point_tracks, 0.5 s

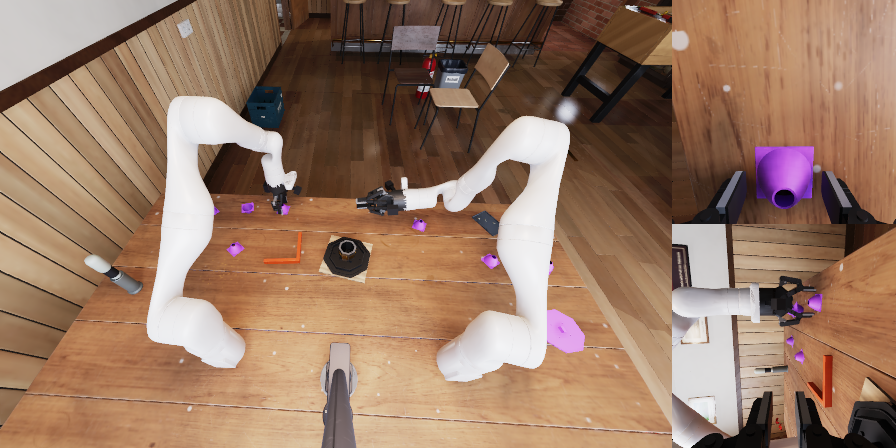R 99 -75 894, -98 7 17, 18 62 77, 19. L -232 -83 1066, 0 62 78, -15 78 -61, 60. Camera 819, 0 -62 -79
0: (396.3, 199.5, 0.874)
1: (361.8, 198.6, 0.879)
2: (362.7, 205.9, 0.909)
10: (276.0, 183.1, 0.972)
11: (278.5, 210.8, 1.042)
12: (283.8, 197.2, 1.091)

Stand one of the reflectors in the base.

10: (276.7, 185.0, 0.980)
11: (279.1, 212.3, 1.050)
12: (284.3, 198.8, 1.099)
